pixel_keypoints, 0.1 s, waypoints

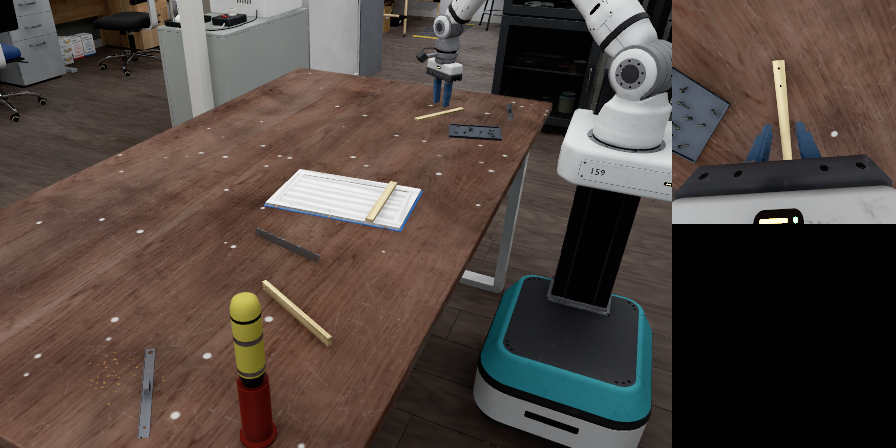R 327 -383 1745, 0 86 51, -52 -44 73, 33. Base. Camera 603, 0 -86 -51

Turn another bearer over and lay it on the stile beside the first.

R606271508608331508597324508
